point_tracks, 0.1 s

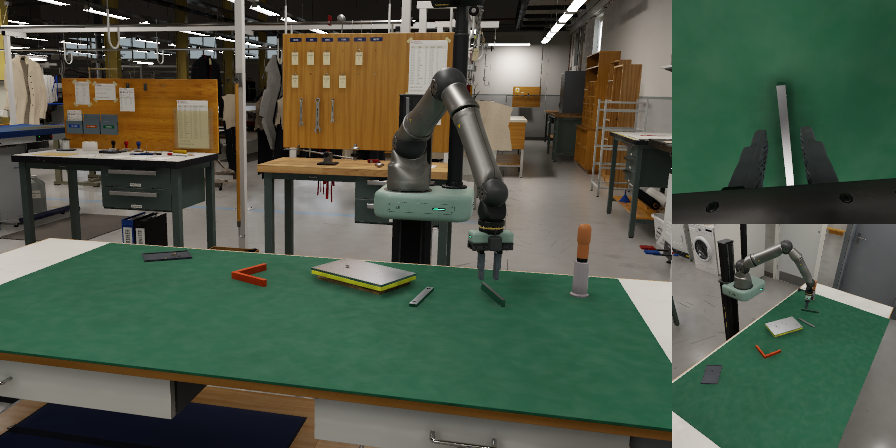R 412 139 1789, -1 98 19, 99 -1 11, 30. Base. Camera 532, 1 -98 -20
0: (490.1, 231.0, 1.766)
1: (478.6, 274.7, 1.786)
2: (496.6, 274.4, 1.792)
base: (0.000, 0.000, 0.000)

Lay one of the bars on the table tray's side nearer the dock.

0: (490.3, 231.5, 1.765)
1: (478.2, 275.2, 1.786)
2: (497.2, 274.8, 1.791)
